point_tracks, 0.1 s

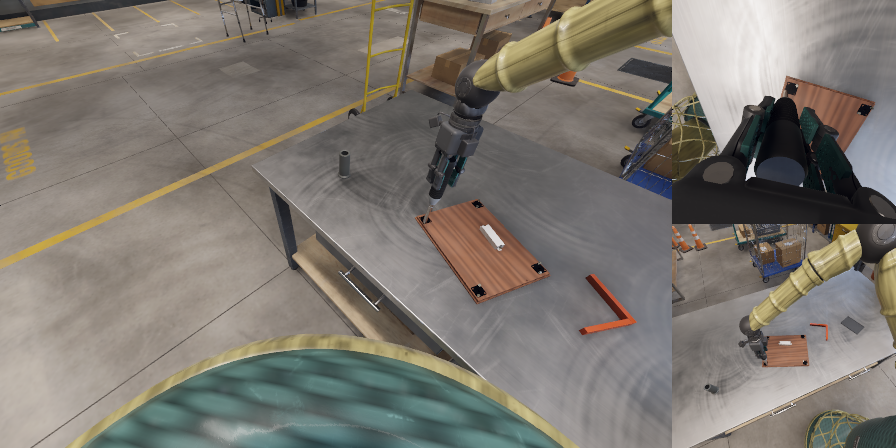R 278 -121 715, -3 68 73, 95 -21 24, 34. Camera 663, 0 -64 -77
0: (457.7, 134.6, 0.628)
1: (432.4, 178.5, 0.709)
2: (450.1, 174.9, 0.722)

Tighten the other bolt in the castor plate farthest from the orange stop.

0: (457.7, 135.4, 0.629)
1: (437.9, 178.1, 0.714)
2: (444.4, 176.8, 0.719)
